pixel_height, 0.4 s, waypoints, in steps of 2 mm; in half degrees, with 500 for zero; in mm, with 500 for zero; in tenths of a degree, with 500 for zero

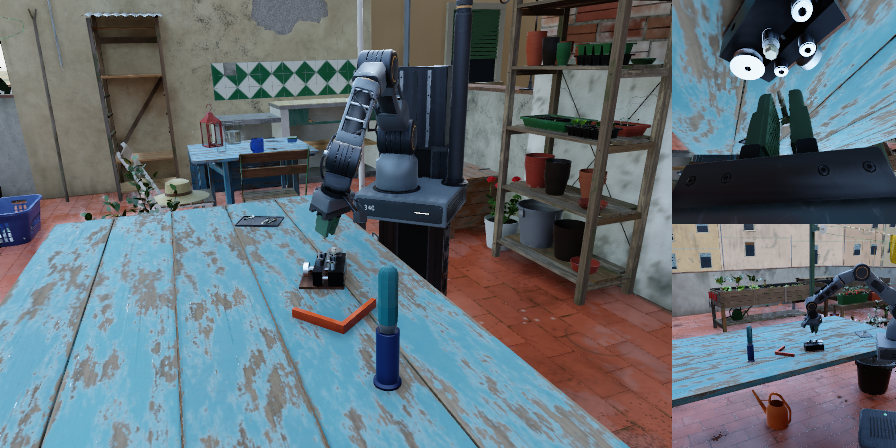R -36 386 1097, -25 95 21, -66 -1 -75, 13. Base. Camera 1277, -1 32 95, 100 3 0

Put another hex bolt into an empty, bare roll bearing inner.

R335243436502484526494 B500500500
